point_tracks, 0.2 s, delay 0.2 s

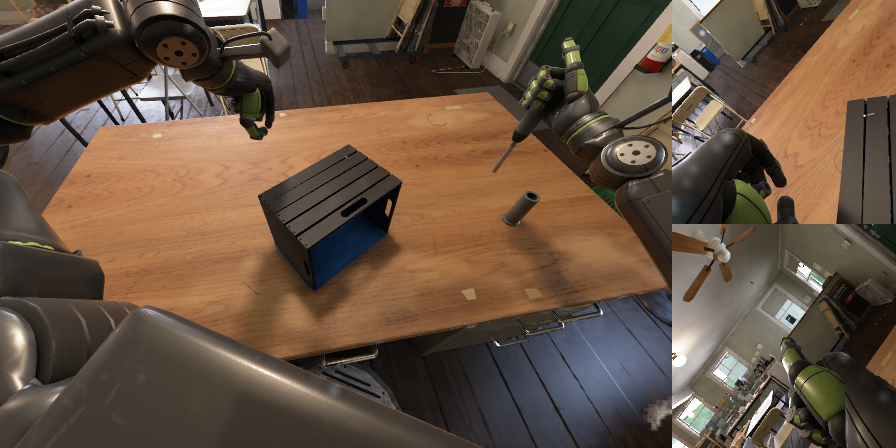R 332 -272 453, -83 -51 23, 55 -72 41, 0, tips 55 100 78, 22 33 63, 5 31 59, -11 29 57, -29 44 72. L -130 -169 464, 2 59 81, -18 80 -57, 2, tips 18 -35 106, 18 -60 108, 6 -44 74, -10 -40 66, -21 -39 59. Base. Camera 592, 0 -59 -81
0: (589.6, 98.4, 0.425)
1: (517.3, 75.1, 0.449)
2: (520.2, 69.8, 0.457)
3: (0.055, 0.100, 0.078)
4: (0.022, 0.033, 0.063)
5: (0.005, 0.031, 0.059)
6: (-0.011, 0.029, 0.057)
7: (-0.029, 0.044, 0.072)
10: (244.9, 59.7, 0.367)
11: (262.8, 135.4, 0.458)
12: (266.9, 128.4, 0.471)
13: (0.018, -0.035, 0.106)
14: (0.018, -0.060, 0.108)
15: (0.006, -0.044, 0.074)
16: (-0.010, -0.040, 0.066)
17: (-0.021, -0.039, 0.059)
base: (0.000, 0.000, 0.000)

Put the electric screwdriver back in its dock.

0: (633.1, 113.8, 0.431)
1: (559.6, 86.7, 0.468)
2: (563.8, 81.9, 0.475)
3: (0.055, 0.099, 0.078)
4: (0.022, 0.035, 0.061)
5: (0.006, 0.034, 0.058)
6: (-0.011, 0.030, 0.054)
7: (-0.029, 0.044, 0.071)
10: (245.0, 59.7, 0.367)
11: (262.8, 135.4, 0.458)
12: (266.8, 128.5, 0.471)
13: (0.018, -0.035, 0.107)
14: (0.018, -0.059, 0.108)
